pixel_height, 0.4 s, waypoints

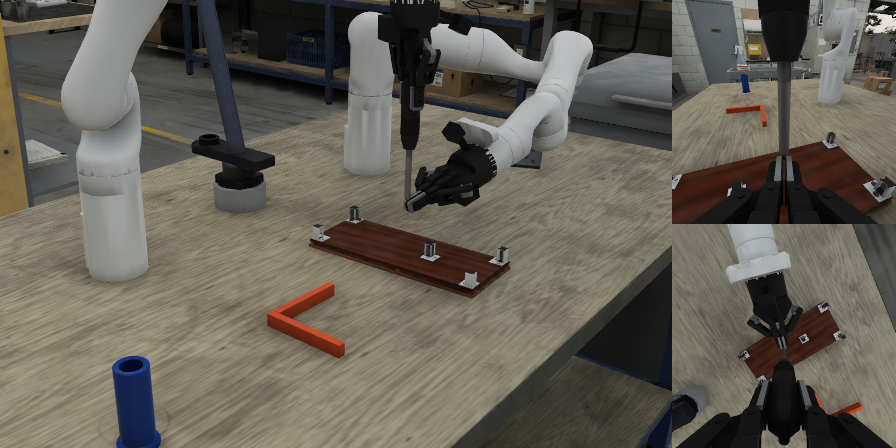R 121 297 1258, 1 100 0, 37 -1 -93, 28. L 141 484 1272, -78 29 -56, -58 0 81, 2. Camera 571, 0 38 92, 100 -1 0

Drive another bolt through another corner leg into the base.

R412091274500500501472 L418199089500500500498
